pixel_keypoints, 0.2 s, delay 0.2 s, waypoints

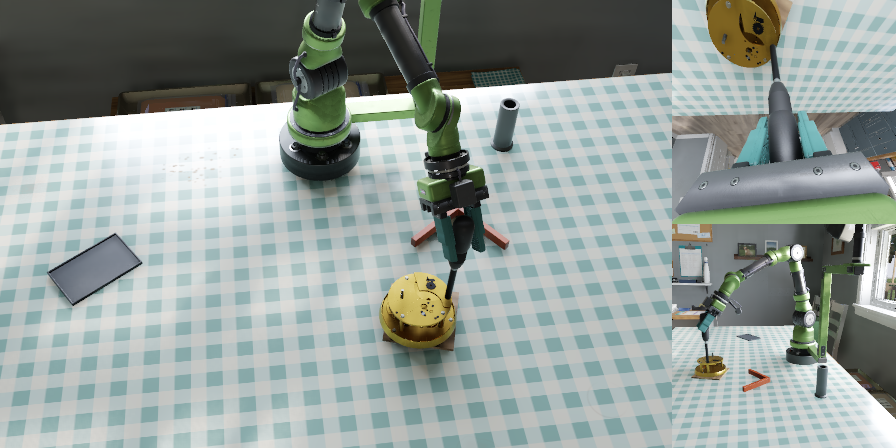R 200 37 1274, 22 93 28, 92 -30 25, 39. Camera 1974, 0 -65 -76

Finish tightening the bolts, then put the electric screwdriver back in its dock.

R612423497612539498640525496
